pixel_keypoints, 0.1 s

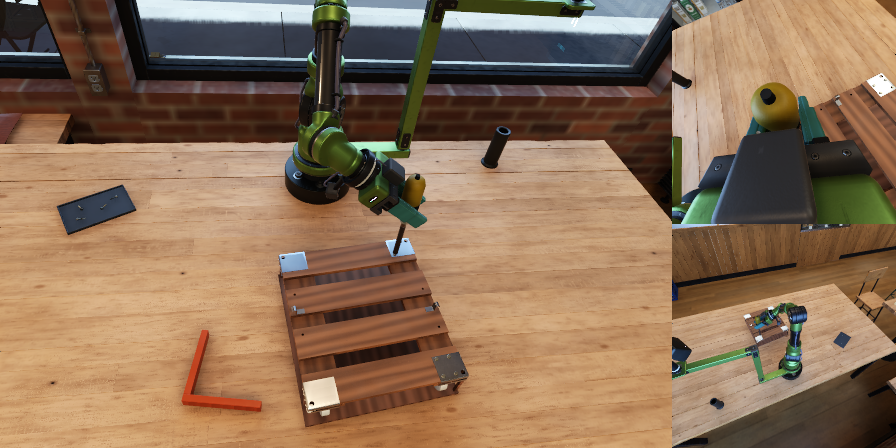R 147 -26 803, 76 47 45, -8 75 -66, 40. Camera 778, 8 -67 -74

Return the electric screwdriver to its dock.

R533424497579462491580488504
